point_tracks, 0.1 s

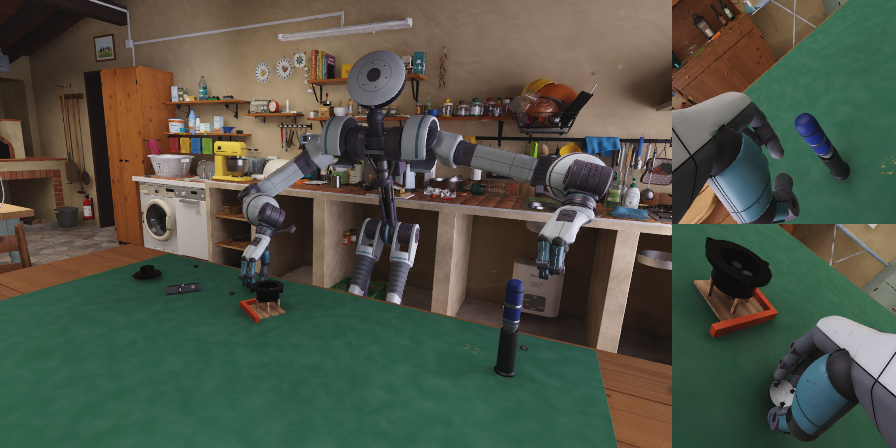R -288 208 1405, -3 98 21, -48 18 -86, 32, tips 21 32 153, 34 85 155, 9 84 154. L 491 123 893, -3 98 21, 67 -13 73, 11, tips 24 -36 133, 26 -81 135, 8 -54 93. Base. Camera 531, 2 -98 -21
0: (254.8, 248.7, 1.379)
1: (260.1, 278.4, 1.427)
2: (250.6, 282.8, 1.383)
3: (0.021, 0.032, 0.153)
4: (0.034, 0.085, 0.155)
5: (0.009, 0.084, 0.154)
10: (556.5, 225.7, 0.868)
11: (550.5, 275.1, 0.904)
12: (546.8, 278.3, 0.882)
13: (0.024, -0.036, 0.133)
14: (0.026, -0.081, 0.135)
15: (0.008, -0.054, 0.093)
base: (0.000, 0.000, 0.000)

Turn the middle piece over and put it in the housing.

0: (254.8, 248.7, 1.379)
1: (258.7, 279.0, 1.421)
2: (251.9, 282.1, 1.389)
3: (0.023, 0.043, 0.151)
4: (0.033, 0.078, 0.153)
5: (0.009, 0.079, 0.153)
10: (559.2, 248.0, 0.877)
11: (553.3, 296.0, 0.913)
12: (549.6, 299.8, 0.890)
13: (0.024, -0.035, 0.134)
